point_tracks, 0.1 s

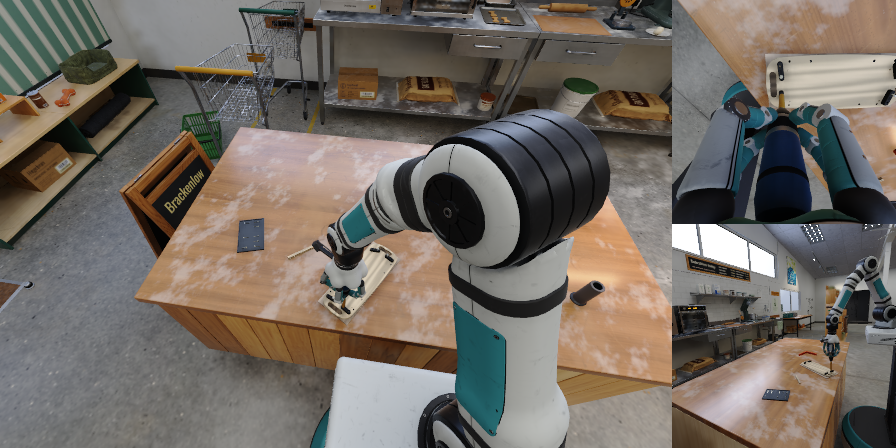R 27 178 814, 1 61 79, 100 5 -5, 28, tips 0 -26 145, 22 -7 146, 12 16 146, -11 16 145, -23 -7 145. Base. Camera 900, 0 -62 -78
0: (345.5, 265.4, 0.719)
1: (336.1, 286.5, 0.815)
2: (353.3, 287.6, 0.813)
3: (0.000, -0.026, 0.145)
4: (0.022, -0.007, 0.146)
5: (0.012, 0.016, 0.146)
6: (-0.011, 0.016, 0.145)
7: (-0.023, -0.007, 0.145)
base: (0.000, 0.000, 0.000)

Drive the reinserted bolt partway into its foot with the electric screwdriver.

0: (345.1, 266.6, 0.721)
1: (338.5, 287.6, 0.816)
2: (350.3, 288.4, 0.815)
3: (0.002, 0.003, 0.126)
4: (-0.020, 0.005, 0.111)
5: (-0.009, -0.014, 0.120)
6: (0.011, -0.017, 0.111)
7: (0.013, 0.003, 0.117)
